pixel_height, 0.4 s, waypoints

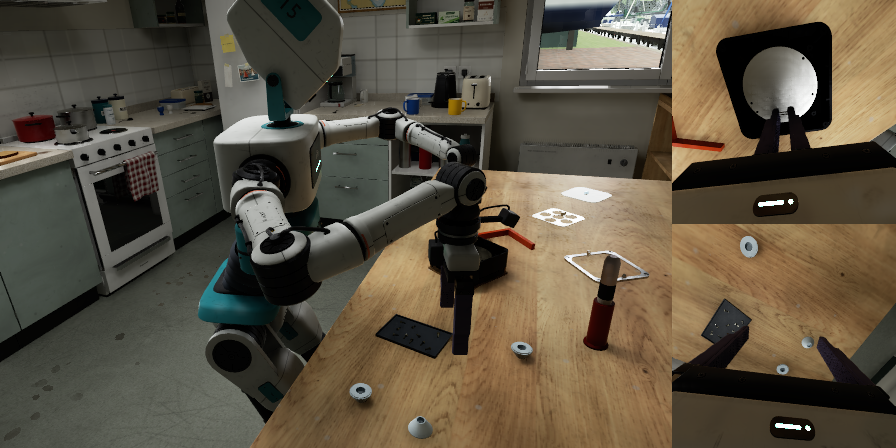R 185 489 686, 1 100 0, -7 0 -100, 128. L 319 584 1195, 0 100 -1, -85 0 -52, 15. Base. Camera 650, -2 39 92, 100 5 0

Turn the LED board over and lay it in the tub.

R452321162 L456248053500500500485 B500500500
